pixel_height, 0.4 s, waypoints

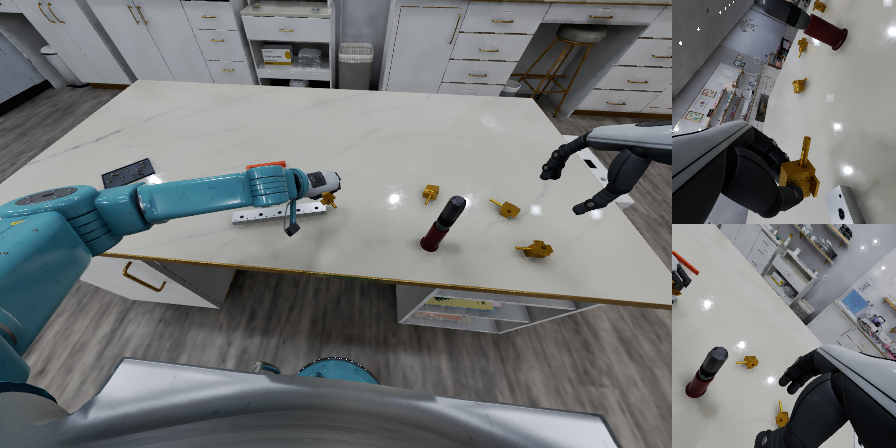R 373 266 253, 0 100 0, -8 0 100, 59, tips 15 10 124, 21 84 125, 4 84 125. L -31 450 416, -4 86 50, -89 20 -41, 15, tips 16 -32 124, 21 -63 125, 4 -62 125. Base. Camera 538, 0 82 57, 100 0 0

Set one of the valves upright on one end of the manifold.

R565188272500500500499t500500500i500500500m500500500 L317190093519518521486t501486495i500509497m500504498
